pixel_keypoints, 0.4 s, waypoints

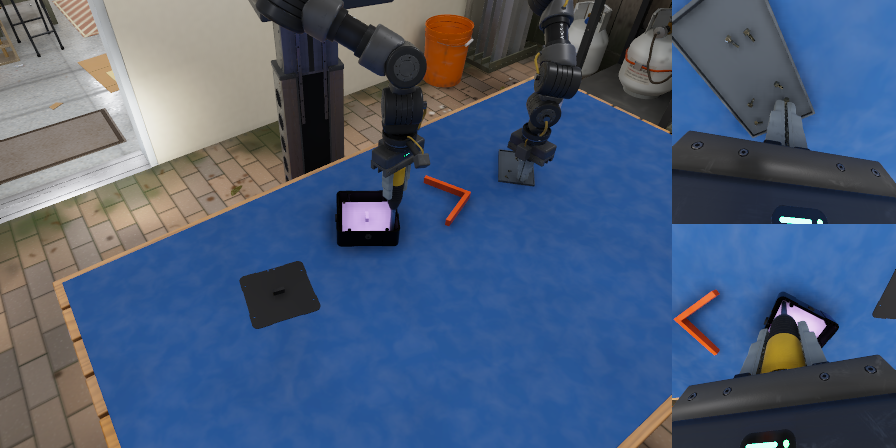R 131 -78 1087, 2 71 70, -77 46 -44, 36. L 514 -133 1352, 2 72 70, 60 55 -58, 2. Base. Camera 873, -2 -72 -70

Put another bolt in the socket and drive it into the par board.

R561381501561445494555450508 L695373501686429502682425499 B500500500
